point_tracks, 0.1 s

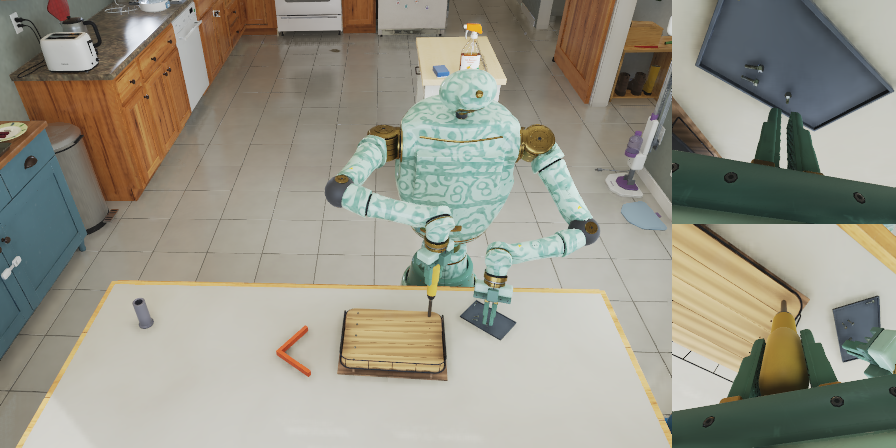R 288 158 1598, 4 80 60, 75 -42 51, 34. L 473 300 1679, -9 97 23, 95 16 -27, 8. Base. Camera 1305, -4 -80 -60
0: (435.1, 245.0, 1.526)
1: (426.1, 280.7, 1.584)
2: (438.2, 272.3, 1.612)
10: (493.3, 283.1, 1.652)
11: (491.7, 320.4, 1.676)
12: (482.4, 318.5, 1.683)
base: (0.000, 0.000, 0.000)

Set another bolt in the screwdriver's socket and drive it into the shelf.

0: (434.7, 246.2, 1.529)
1: (429.5, 279.1, 1.596)
2: (434.0, 275.8, 1.606)
10: (490.9, 285.0, 1.659)
11: (491.9, 322.2, 1.682)
12: (482.2, 321.2, 1.687)
